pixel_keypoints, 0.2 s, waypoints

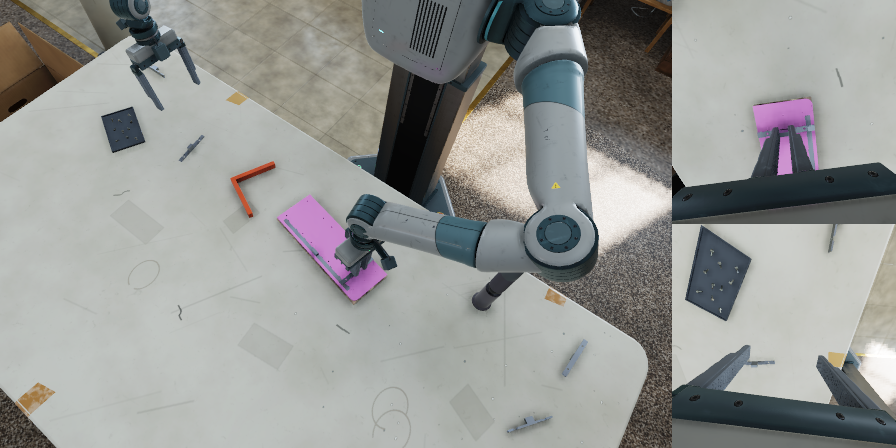R -454 -377 1266, 16 59 79, 66 -66 36, 122. L 56 107 1091, -3 47 88, -75 57 -33, 17. Base. Camera 1056, 3 -47 -88

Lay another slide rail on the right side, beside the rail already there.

R314232527310298540356273517 L526532500519567502525560497 B500500500
